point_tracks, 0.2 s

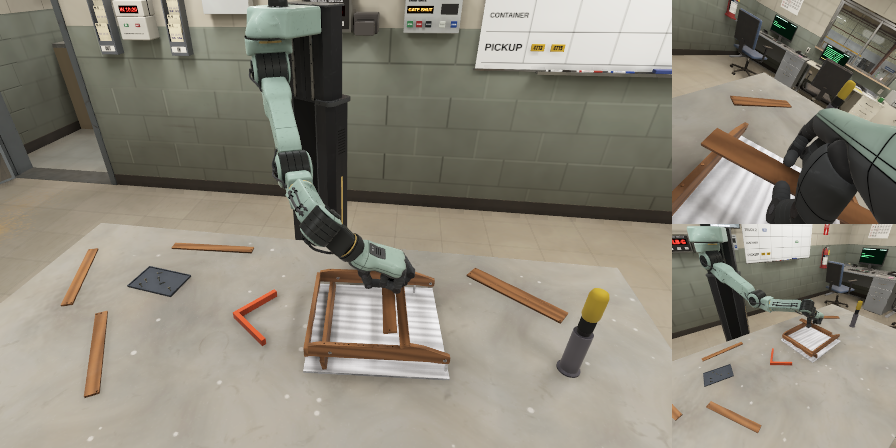R 128 153 999, 16 75 65, 98 -8 -15, 12, tips 22 34 129, 23 76 131, 8 54 75, -14 52 67. Base. Camera 768, -1 -85 -53
0: (383.5, 251.1, 0.922)
1: (381.1, 286.1, 1.002)
2: (394.4, 285.3, 0.997)
3: (0.022, 0.034, 0.129)
4: (0.023, 0.076, 0.131)
5: (0.008, 0.054, 0.075)
6: (-0.014, 0.052, 0.067)
base: (0.000, 0.000, 0.000)

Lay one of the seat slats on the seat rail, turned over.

0: (386.3, 253.2, 0.920)
1: (386.2, 288.1, 0.998)
2: (394.5, 287.5, 0.996)
3: (0.021, 0.039, 0.127)
4: (0.024, 0.069, 0.127)
